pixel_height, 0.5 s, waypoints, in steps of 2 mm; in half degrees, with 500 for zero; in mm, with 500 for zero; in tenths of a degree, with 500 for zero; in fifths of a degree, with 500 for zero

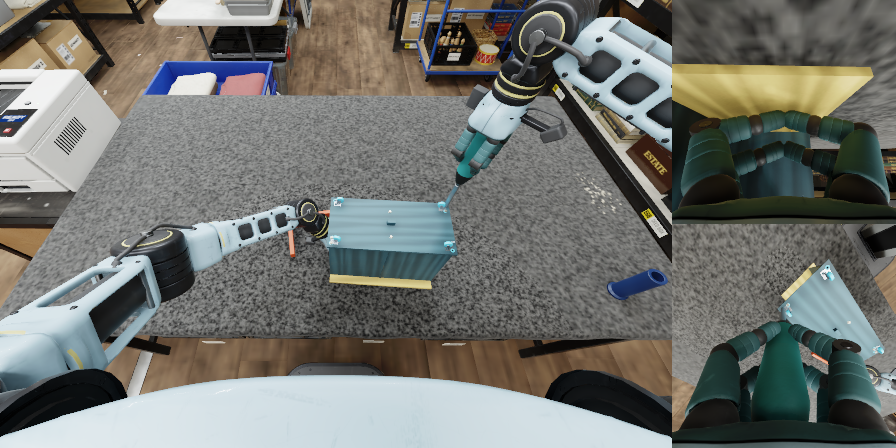R 253 366 368, -1 100 1, -73 0 -68, 7, tips 22 -11 128, 19 12 129, -19 6 127, -19 -8 128. L 61 686 344, 66 75 -4, 6 0 100, 0, tips 19 6 106, 19 -5 106, -19 -6 108, -19 6 108. Base. Head 0 58. Camera 1459, 0 85 53, 100 0 0

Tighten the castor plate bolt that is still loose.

R470159546499500500493t497520489i500467478m500474480r500529479 L356249384500500499500t500498500i500504499m500504497r500496497 B500500500
